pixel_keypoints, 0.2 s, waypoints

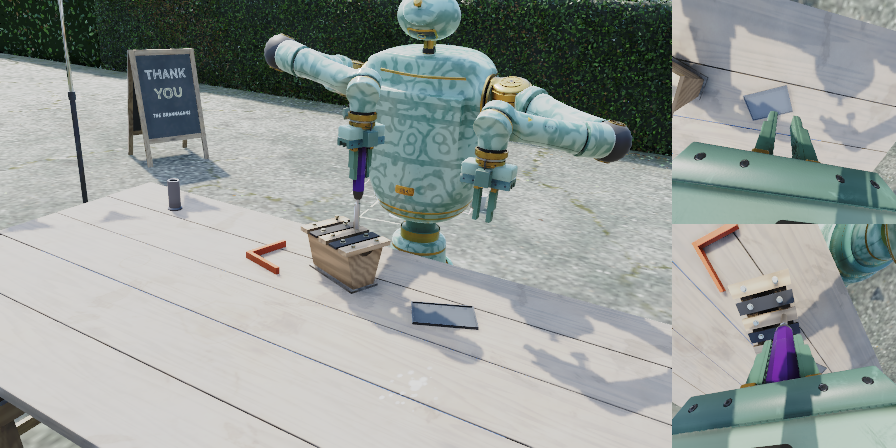R 58 -125 1433, -4 93 38, 81 -19 56, 28. L 328 -20 1295, -4 93 38, 85 23 -48, 20. Base. Camera 692, 4 -93 -38

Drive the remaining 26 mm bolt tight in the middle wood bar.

R525351500519423505525421494 L652408500654489499635482501
